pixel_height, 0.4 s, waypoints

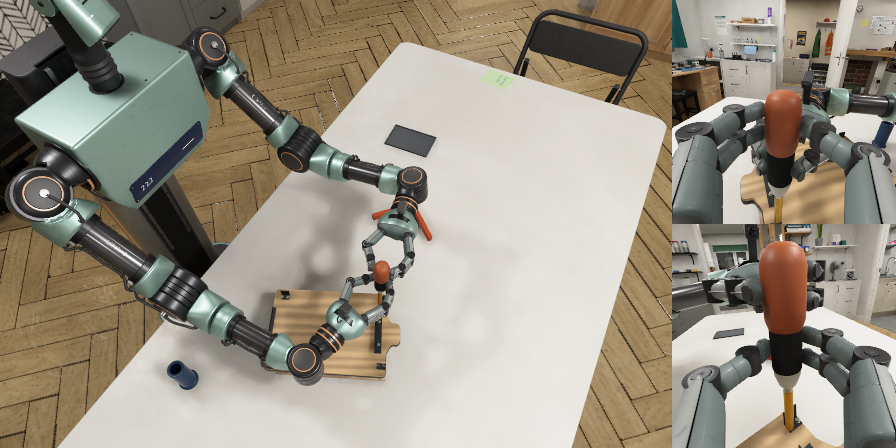R 49 885 434, 66 -2 75, 75 1 -66, 22, tips 0 -18 145, 12 22 146, -12 21 146. L 55 835 443, -36 0 -93, -93 0 36, 27, tips 0 21 145, 12 -23 146, -12 -23 146. Base. Camera 1088, -4 83 56, 100 5 0

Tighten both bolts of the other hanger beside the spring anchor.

R378281206500500500485t500530484i500474489m500472488 L381266256501500500485t500468483i500527490m500526490
